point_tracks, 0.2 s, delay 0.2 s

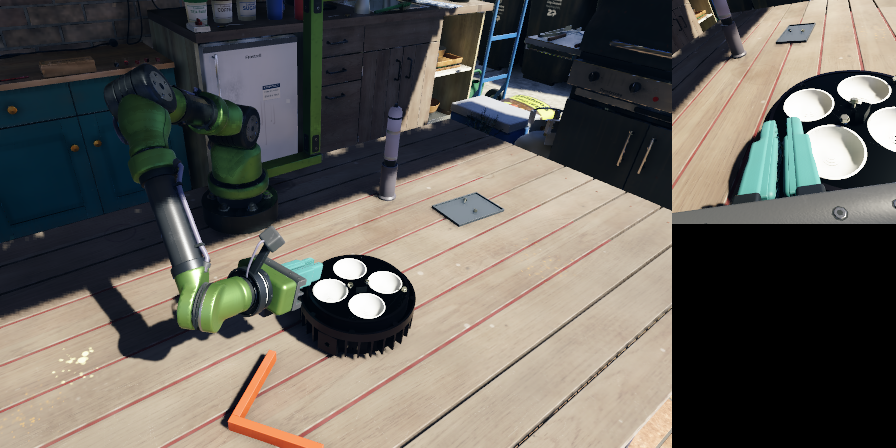R -42 75 774, 58 -13 80, 78 37 -50, 8. Camera 590, 4 -83 -55
0: (257.4, 286.4, 0.678)
1: (303.2, 265.0, 0.781)
2: (316.2, 272.2, 0.767)

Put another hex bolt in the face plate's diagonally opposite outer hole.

0: (258.7, 287.8, 0.680)
1: (305.9, 267.4, 0.782)
2: (315.2, 272.5, 0.771)
